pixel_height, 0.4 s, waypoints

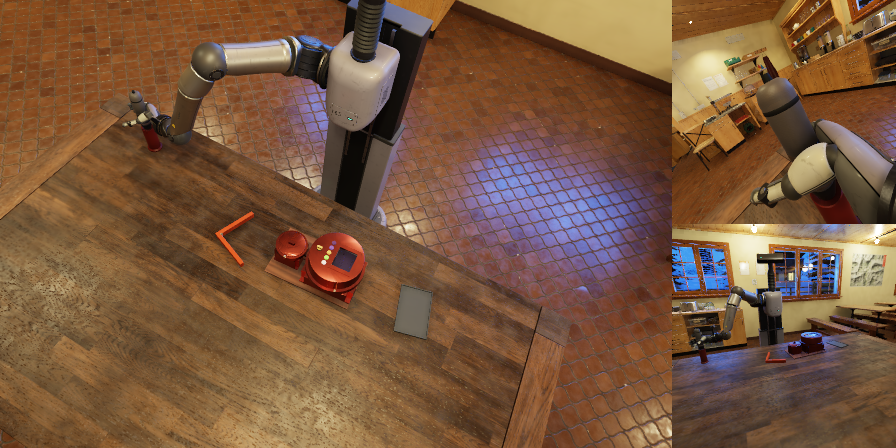R -546 1023 980, -97 24 -4, -3 2 100, 70, tips 13 -2 105, 18 81 105, 4 81 106, -10 81 103. Base. Camera 1168, 9 85 52, 100 -10 0

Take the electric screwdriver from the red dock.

R128114145500500500483t500507500i500493500m500495499r500489500 B500500500
